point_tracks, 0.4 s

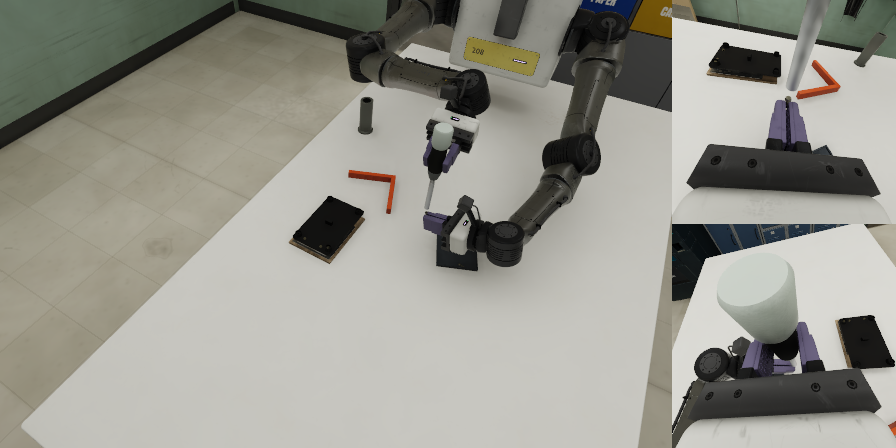R 206 -129 922, -46 86 -22, -86 -38 34, 31. L 216 -6 1043, -79 -28 54, 58 -60 54, 2. Base. Camera 865, 0 -67 -74
0: (460.1, 112.2, 0.948)
1: (448.2, 164.0, 0.913)
2: (424.7, 155.6, 0.930)
10: (479.5, 235.7, 0.978)
11: (431.2, 217.6, 1.049)
12: (426.8, 223.4, 1.037)
base: (0.000, 0.000, 0.000)

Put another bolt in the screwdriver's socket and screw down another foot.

0: (460.4, 114.1, 0.951)
1: (441.5, 163.1, 0.922)
2: (432.1, 159.8, 0.929)
10: (479.5, 235.7, 0.977)
11: (431.4, 217.4, 1.049)
12: (426.6, 223.6, 1.036)
